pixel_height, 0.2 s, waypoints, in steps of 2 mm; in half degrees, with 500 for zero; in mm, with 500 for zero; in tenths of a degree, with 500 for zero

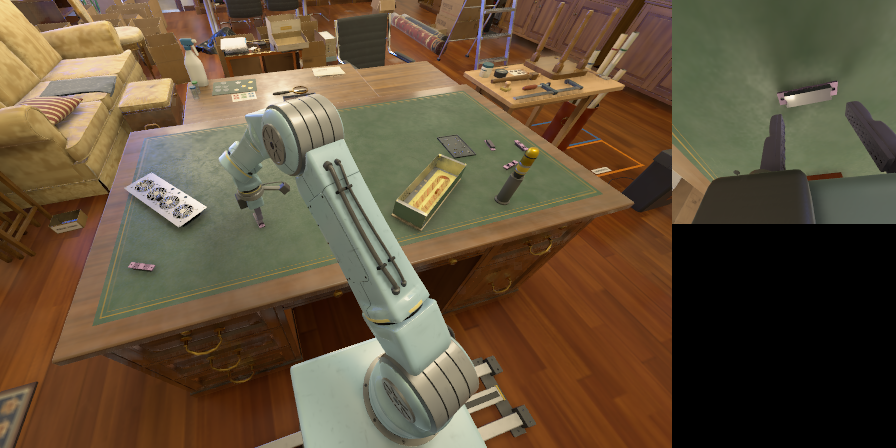R -231 604 546, 1 100 0, -48 1 88, 58. Base. Camera 1415, 0 76 65, 100 0 0

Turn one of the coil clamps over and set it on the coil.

R259216400499500501500 B500500500
